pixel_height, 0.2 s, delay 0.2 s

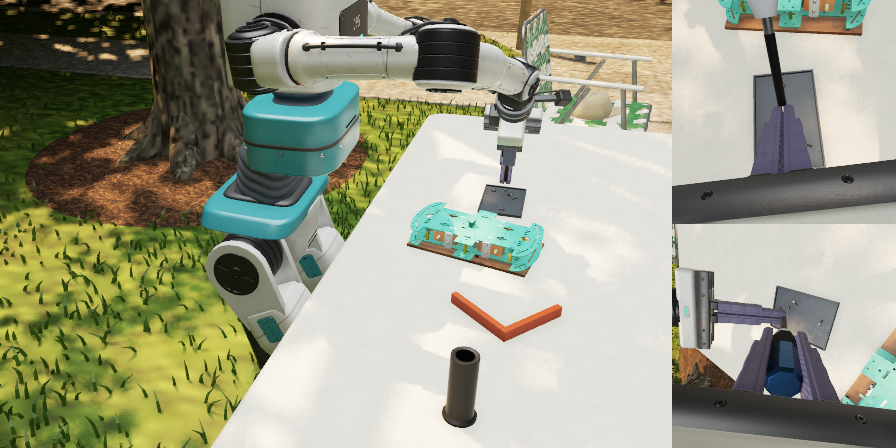R 359 506 1262, 19 77 61, -22 63 -74, 28. L 382 605 1353, -17 78 -61, -96 0 27, 2. Base. Camera 658, -1 47 88, 100 1 0

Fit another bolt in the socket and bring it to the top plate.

R509152151500500500490 L505177053500500500508 B500500500
